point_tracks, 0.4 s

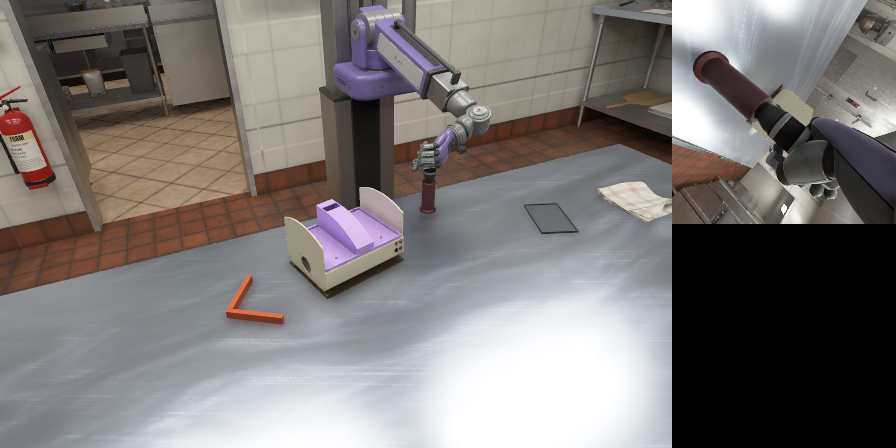R 206 -177 1288, -96 14 25, -7 72 -69, 0, tips 36 61 105, 19 32 81, 6 29 77, -8 26 72, -20 28 65. Base. Camera 711, -6 -84 -53
0: (452.3, 152.1, 1.259)
1: (408.4, 157.6, 1.295)
2: (408.7, 162.0, 1.281)
3: (0.036, 0.061, 0.105)
4: (0.019, 0.032, 0.081)
5: (0.006, 0.029, 0.077)
6: (-0.008, 0.026, 0.072)
7: (-0.020, 0.028, 0.065)
base: (0.000, 0.000, 0.000)

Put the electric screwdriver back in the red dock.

0: (452.4, 152.2, 1.259)
1: (407.9, 148.0, 1.327)
2: (409.4, 172.5, 1.251)
3: (0.019, -0.007, 0.123)
4: (0.021, 0.098, 0.121)
5: (0.004, 0.102, 0.123)
6: (-0.012, 0.104, 0.120)
7: (-0.029, 0.097, 0.101)
